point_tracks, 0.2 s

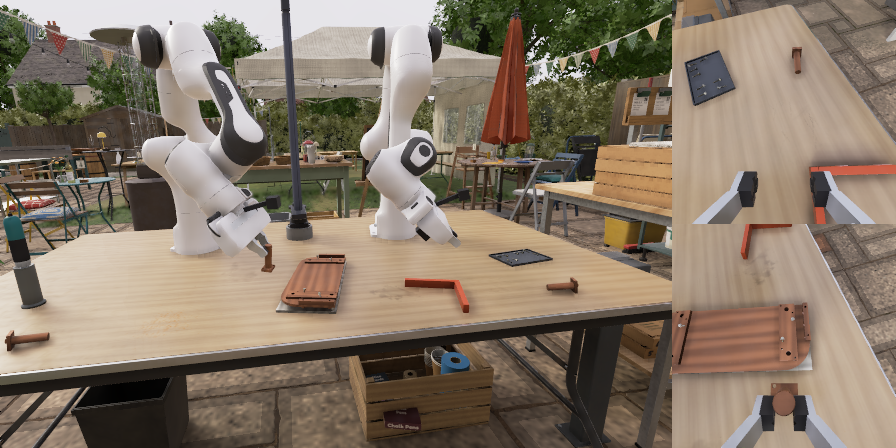R -162 56 793, 64 75 16, -13 31 -94, 14. L 297 35 886, 73 68 6, -19 29 -94, 44. Camera 380, -3 -97 -25
0: (226.6, 207.7, 0.774)
1: (265.7, 245.0, 0.809)
2: (260.8, 250.8, 0.777)
10: (418.6, 204.6, 0.879)
11: (454.3, 241.2, 0.856)
12: (451.0, 233.0, 0.916)

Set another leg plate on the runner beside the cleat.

0: (239.9, 215.4, 0.779)
1: (280.3, 251.0, 0.801)
2: (278.0, 254.1, 0.782)
10: (438.4, 209.5, 0.867)
11: (477.8, 244.5, 0.841)
12: (472.4, 236.8, 0.902)
